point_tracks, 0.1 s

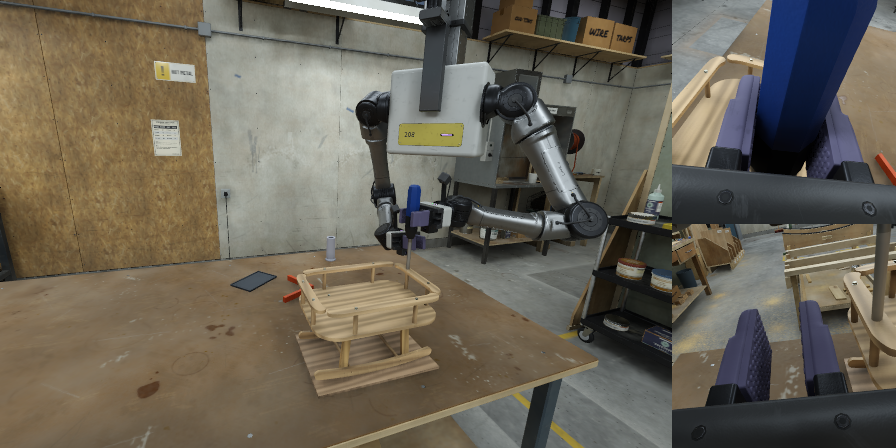R 241 56 939, 35 7 -93, -94 6 -35, 22. L 189 -17 811, -87 11 -48, -49 -23 84, 32. Base. Camera 519, 3 -97 -25
0: (394.9, 237.3, 1.051)
1: (422.1, 241.4, 0.947)
2: (410.1, 242.6, 0.932)
10: (441.6, 212.0, 0.869)
11: (401.8, 214.3, 0.833)
12: (415.7, 218.6, 0.789)
base: (0.000, 0.000, 0.000)

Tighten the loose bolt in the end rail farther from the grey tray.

0: (394.8, 237.3, 1.052)
1: (422.1, 241.5, 0.947)
2: (410.0, 242.6, 0.933)
10: (441.2, 212.7, 0.870)
11: (402.9, 215.7, 0.829)
12: (413.5, 219.1, 0.796)
